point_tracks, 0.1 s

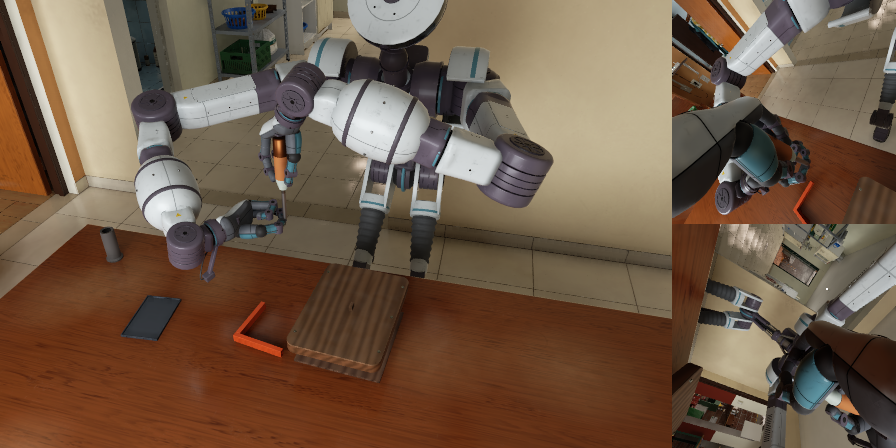R -120 -14 1322, 100 -2 6, -6 -64 77, 0, tips 26 50 133, 28 66 135, 9 55 83. L -124 -113 1257, 0 89 45, 63 36 -69, 24, tips 21 -34 153, 33 -79 154, 9 -79 154. Base. Camera 971, -2 -83 -56
0: (236.0, 218.4, 1.314)
1: (285.7, 220.0, 1.314)
2: (285.7, 214.9, 1.330)
3: (0.026, 0.050, 0.133)
4: (0.028, 0.066, 0.135)
5: (0.009, 0.055, 0.083)
10: (279.3, 123.8, 1.203)
11: (286.9, 177.0, 1.242)
12: (276.3, 171.4, 1.273)
13: (0.021, -0.034, 0.153)
14: (0.033, -0.079, 0.154)
15: (0.009, -0.079, 0.154)
base: (0.000, 0.000, 0.000)

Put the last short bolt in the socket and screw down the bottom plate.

0: (236.0, 217.7, 1.313)
1: (285.7, 219.5, 1.313)
2: (285.8, 214.2, 1.329)
3: (0.024, 0.052, 0.131)
4: (0.028, 0.064, 0.134)
5: (0.009, 0.055, 0.082)
10: (279.6, 125.3, 1.206)
11: (285.4, 177.3, 1.250)
12: (278.4, 173.7, 1.270)
13: (0.022, -0.058, 0.145)
14: (0.031, -0.068, 0.151)
15: (0.008, -0.069, 0.150)
